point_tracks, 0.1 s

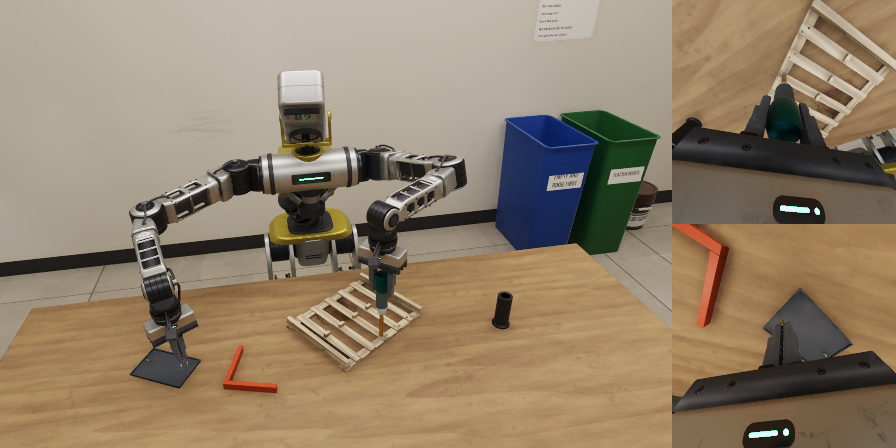R -384 323 1203, 9 86 50, -80 36 -48, 2. L 117 162 1227, 4 87 50, -85 -24 48, 37. Base. Camera 931, -4 -87 -50
0: (167.3, 316.3, 1.143)
1: (184.1, 351.2, 1.208)
2: (175.7, 355.6, 1.197)
10: (381.7, 247.0, 1.167)
11: (371.3, 283.6, 1.241)
12: (391.3, 290.4, 1.213)
base: (0.000, 0.000, 0.000)

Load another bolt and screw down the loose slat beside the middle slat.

0: (182.1, 312.0, 1.153)
1: (205.1, 344.4, 1.219)
2: (198.5, 349.6, 1.209)
10: (381.9, 248.7, 1.170)
11: (373.2, 285.7, 1.241)
12: (389.8, 291.3, 1.218)
